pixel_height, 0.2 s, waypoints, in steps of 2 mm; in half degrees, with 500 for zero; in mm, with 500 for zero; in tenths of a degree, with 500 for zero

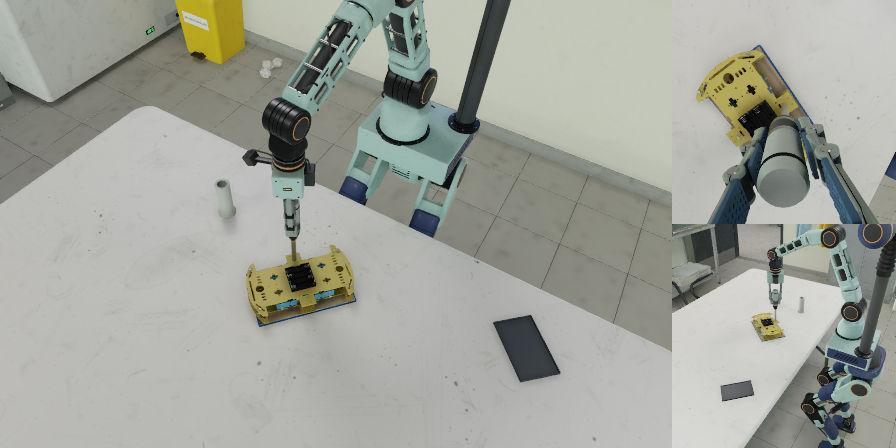R -67 875 724, 0 100 0, 3 0 100, 34. Base. Camera 1830, 3 77 63, 100 -3 0

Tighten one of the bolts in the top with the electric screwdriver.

R291220476500500500486 B500500500
